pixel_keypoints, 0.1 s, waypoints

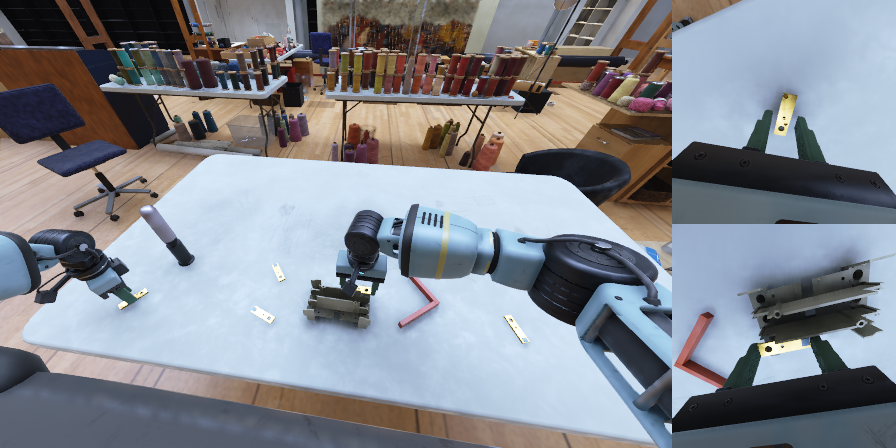R 58 167 585, 0 71 70, -99 -11 11, 67. L -572 195 616, 0 71 70, -78 -44 45, 32. Base. Head 7 45. Camera 600, 0 -71 -70

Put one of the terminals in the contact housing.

R526555510536598512507592507 L260567499289596499296612499 B500499500
